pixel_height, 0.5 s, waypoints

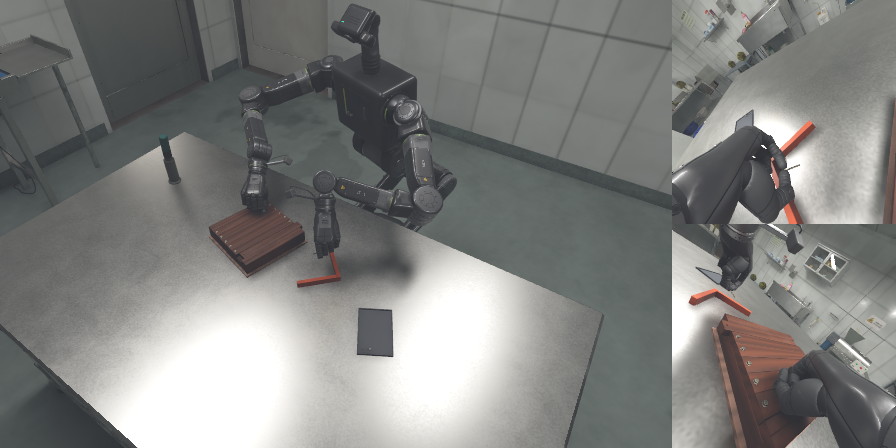R -253 1022 1148, -1 93 -36, -7 -36 -93, 0, tips 34 68 98, 21 43 63, 5 40 64, -10 38 59, -22 37 55. L -39 1002 949, 0 100 0, -5 0 100, 0, tips 18 -37 106, 19 -54 108, 7 -45 63, -10 -43 57, -22 -41 51. Base. Camera 1059, 0 68 73, 100 -1 0

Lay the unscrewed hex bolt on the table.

R259217018502500501500t499488509i500499501m500500500r500500501l500500500 L341255044500480499500t500496498i500504498m500500500r500500499l501501500 B500500500
